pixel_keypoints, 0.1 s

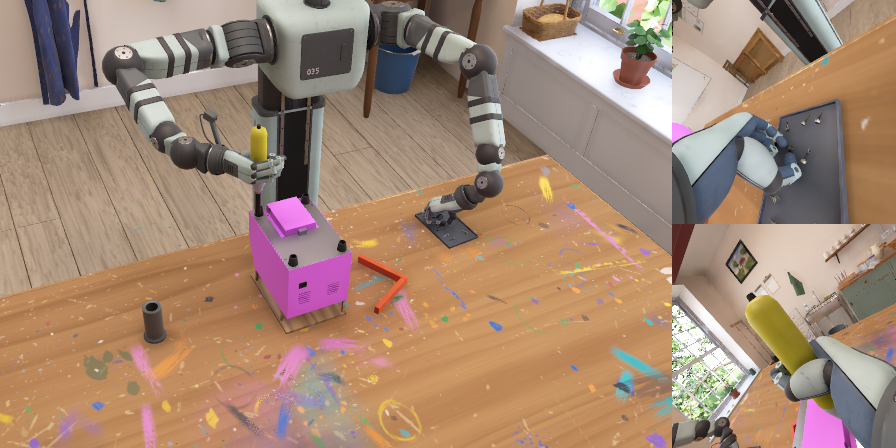R -115 -133 1557, 93 -17 31, 35 59 -73, 0, tips 13 38 101, 18 42 105, 6 39 103, -10 37 100. L 261 3 1958, -12 77 63, 95 26 -14, 3, tips 14 -28 90, 15 -52 92, 6 -36 62, -9 -34 55. Base. Camera 1218, 7 -77 -63

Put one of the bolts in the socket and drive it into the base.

R387421504442403502444411503t504525484i498479489m498494497r500500500 L608447500604503500592498501t500500500i500501500m500500500r500500500 B500500500
